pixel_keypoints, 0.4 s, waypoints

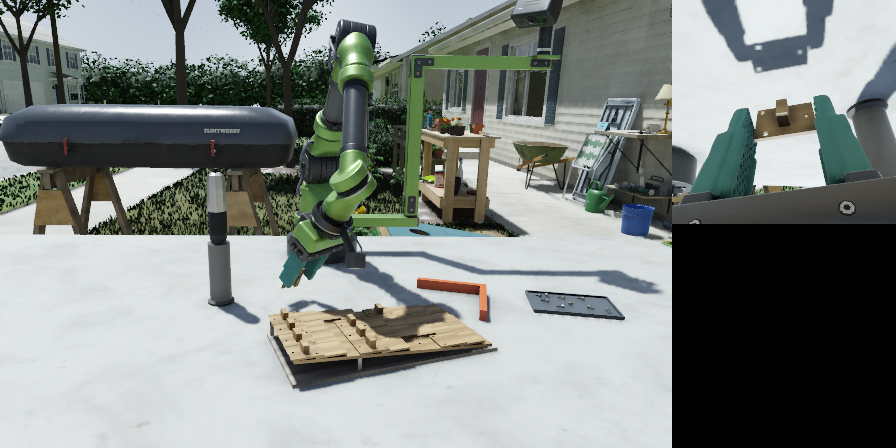R -68 90 897, -43 71 56, -65 18 -74, 43. Camera 359, 1 -97 -24

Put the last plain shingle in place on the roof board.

R491466529487554498472567493
